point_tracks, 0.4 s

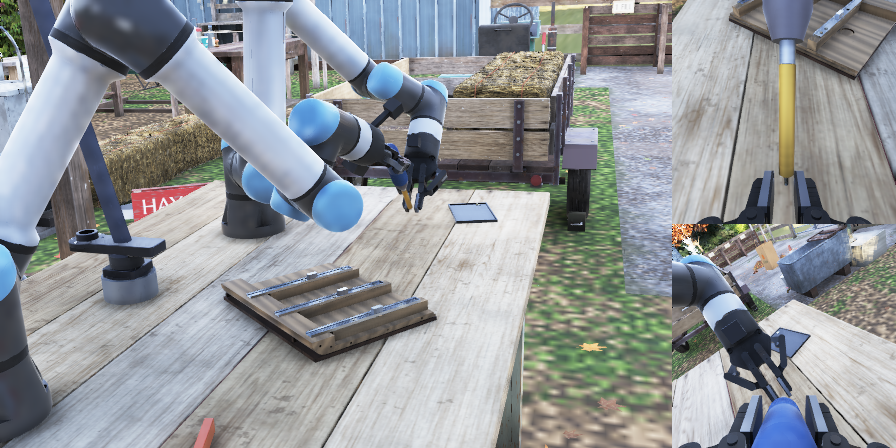R 112 -126 1418, 54 13 83, 65 56 -51, 32. L 165 -51 1593, -20 88 -43, -95 -6 32, 14. Camera 524, -5 -95 -30
0: (361.4, 142.7, 1.319)
1: (384.4, 149.9, 1.431)
2: (403.0, 163.9, 1.405)
10: (420.5, 152.2, 1.644)
11: (404.4, 199.0, 1.598)
12: (420.1, 199.8, 1.587)

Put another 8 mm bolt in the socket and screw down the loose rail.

0: (361.6, 142.1, 1.318)
1: (390.1, 153.3, 1.422)
2: (397.4, 158.8, 1.412)
10: (420.8, 149.4, 1.648)
11: (405.2, 196.1, 1.602)
12: (420.7, 196.7, 1.591)
